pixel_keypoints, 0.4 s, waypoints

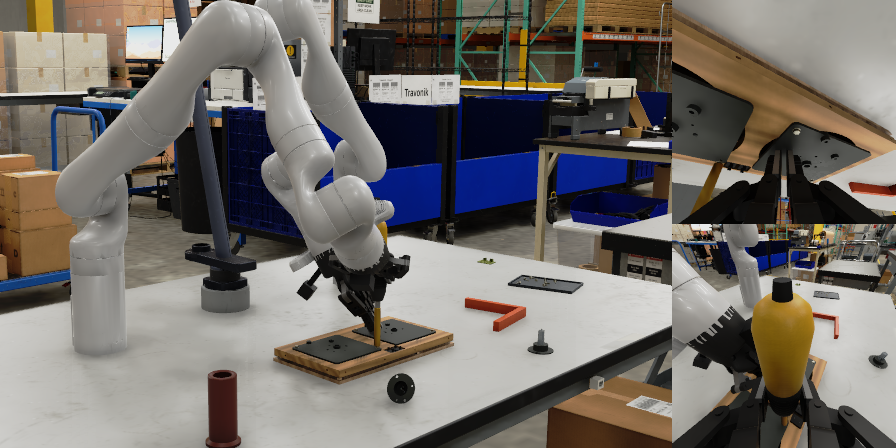R 68 83 1539, 22 33 92, 97 5 -25, 31. L 62 170 1649, 48 88 3, 27 -17 95, 5. Camera 1275, 1 -98 -18

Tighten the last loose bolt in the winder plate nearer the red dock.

R525547501533578498544580503 L502559502536642504532650501
